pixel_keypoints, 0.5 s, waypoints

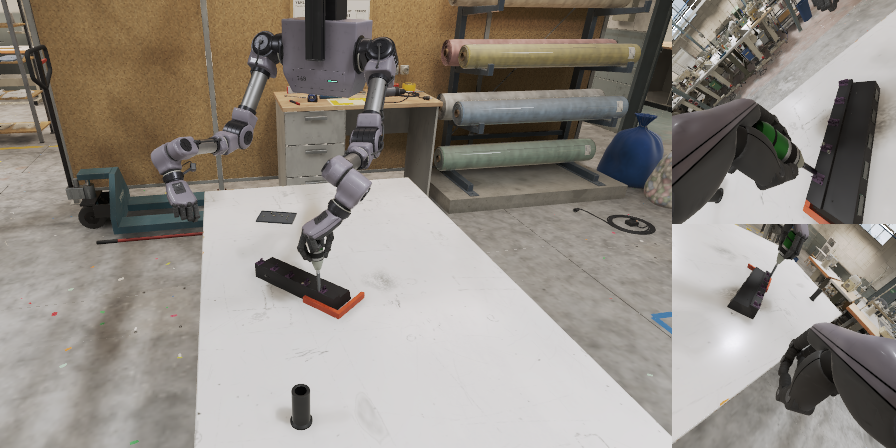R -472 -6 1521, -2 89 45, 61 37 -70, 0, tips 15 41 108, 21 50 109, 5 44 70, -11 41 62, -27 38 56. L -53 84 1293, 1 90 44, 97 -11 19, 29, tips 15 -24 124, 22 -68 125, 5 -68 125, -12 -43 56, -28 -40 51. Base. Camera 831, 2 -89 -45

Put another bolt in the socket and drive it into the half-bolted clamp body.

R350445500t500501500i500499500m500500500r500500500l500500500 L459484522477540508465545512t504472491i500514496m499515494r500500500l500500500
